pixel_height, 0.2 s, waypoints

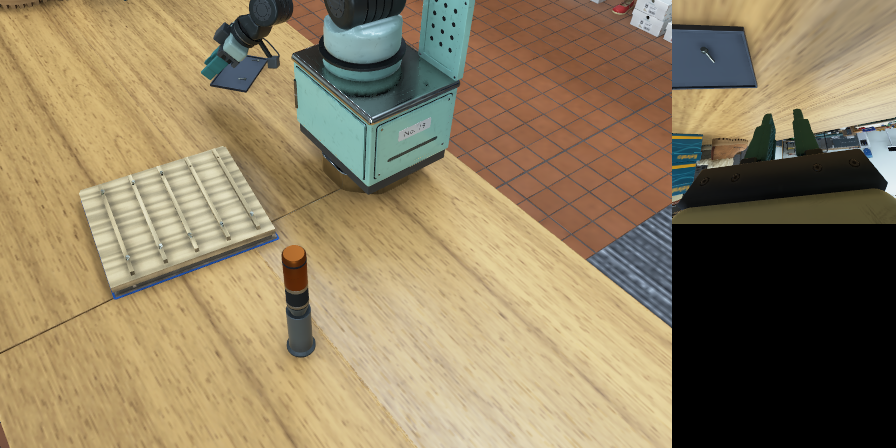R -295 830 1283, -69 71 9, -8 5 -100, 27. Camera 912, 0 73 69, 100 1 0

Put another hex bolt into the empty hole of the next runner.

R225063071499509507500
